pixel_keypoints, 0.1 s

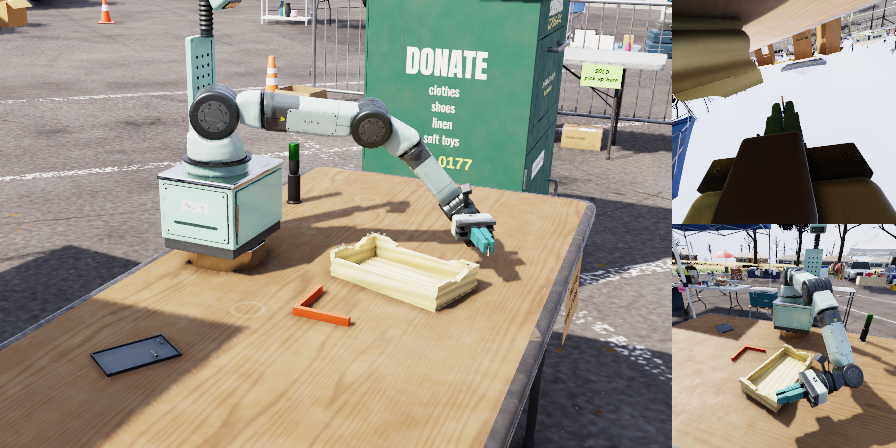R 350 49 1847, 18 43 -88, 98 -5 18, 6. Camera 770, 2 -94 -34

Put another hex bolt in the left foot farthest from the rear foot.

R632497500645530500652530499
